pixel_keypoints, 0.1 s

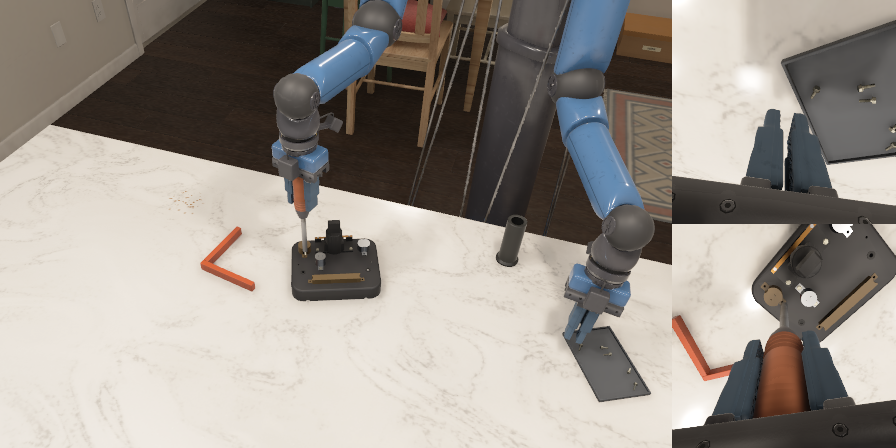R -65 -48 1127, 1 74 67, 83 37 -42, 32. L 434 196 1057, -18 85 49, 91 34 -25, 9. Base. Camera 1674, 0 -74 -68

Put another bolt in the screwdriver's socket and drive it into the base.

R463384500462458494470464505 L768589503755672504735661509 B500500500
